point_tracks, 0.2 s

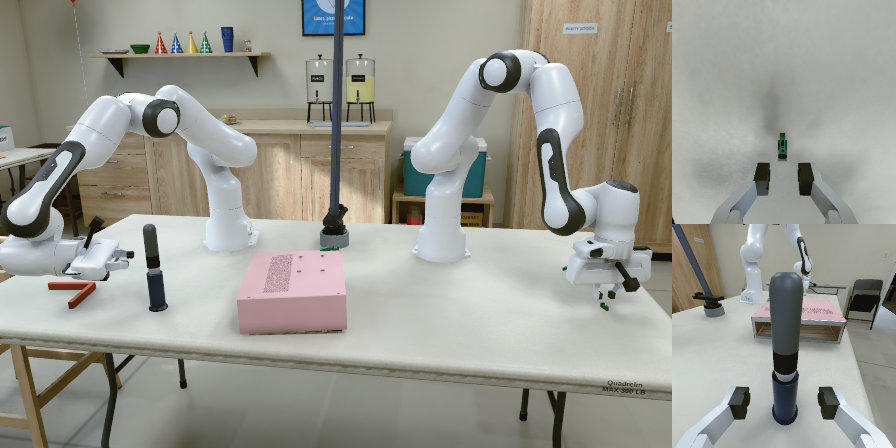R -526 89 1367, 98 2 18, 16 29 -94, 59. L 678 176 1371, 1 95 30, -100 3 -7, 24. Camera 617, -1 -96 -29
0: (74.2, 257.9, 1.346)
1: (128.4, 253.1, 1.404)
2: (122.0, 264.1, 1.329)
10: (611.2, 248.2, 1.335)
11: (596.1, 293.4, 1.369)
12: (612.8, 292.7, 1.372)

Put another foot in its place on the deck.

0: (74.3, 257.9, 1.346)
1: (128.5, 253.1, 1.404)
2: (122.1, 264.1, 1.329)
10: (611.1, 248.4, 1.337)
11: (596.0, 293.6, 1.371)
12: (612.7, 292.8, 1.374)
